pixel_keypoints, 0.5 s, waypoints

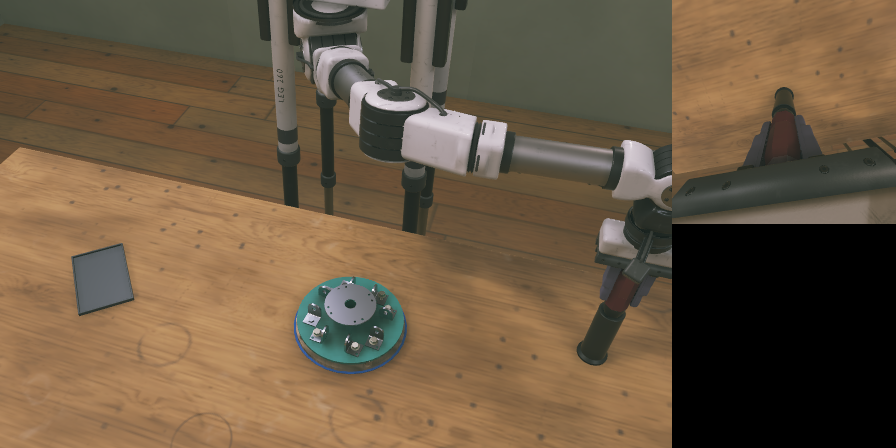R 420 103 910, 2 71 70, -95 -21 24, 31. Base. Camera 869, -1 -71 -70

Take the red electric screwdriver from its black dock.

R825464445803560454787555446 B500500500
